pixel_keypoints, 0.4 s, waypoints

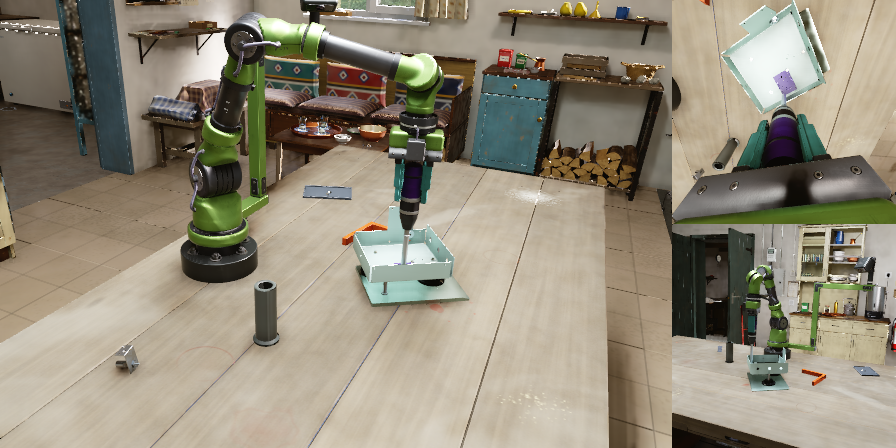R 141 -56 1022, -4 92 40, 99 9 -11, 37. Camera 1361, 4 -91 -41

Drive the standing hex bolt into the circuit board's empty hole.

R580363500568456498578457502
